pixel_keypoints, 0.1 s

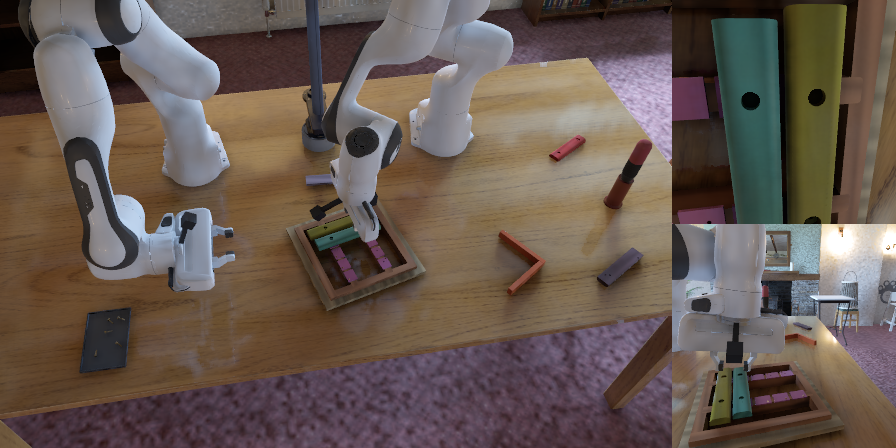R -232 44 1227, 99 -13 10, 17 76 -63, 50. L 40 -18 1393, -4 54 84, -39 -79 48, 41. Camera 1137, 0 -64 -77

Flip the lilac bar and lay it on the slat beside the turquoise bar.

R336540500 L512416525508450523517480515
